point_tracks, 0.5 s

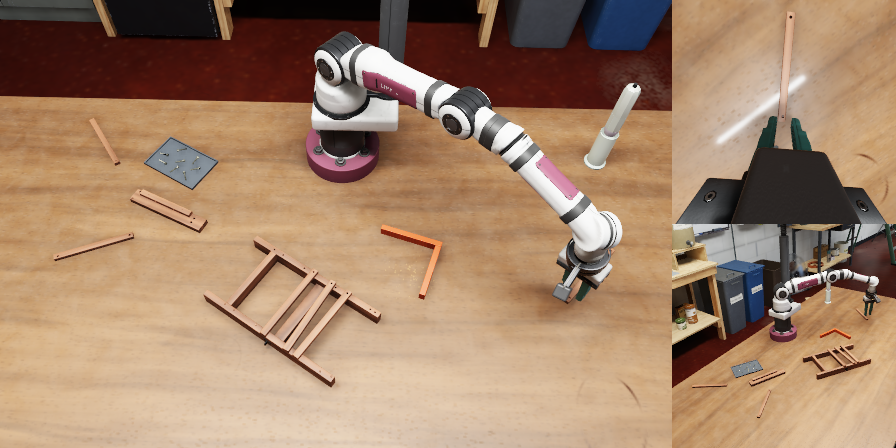R 457 127 1142, 20 47 86, 69 55 -46, 20. Camera 1084, -3 -55 -84
0: (583.0, 263.0, 1.039)
1: (563.7, 282.7, 1.151)
2: (582.2, 295.4, 1.132)

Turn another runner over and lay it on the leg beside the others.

0: (578.4, 268.1, 1.058)
1: (559.9, 287.0, 1.170)
2: (578.0, 299.5, 1.152)
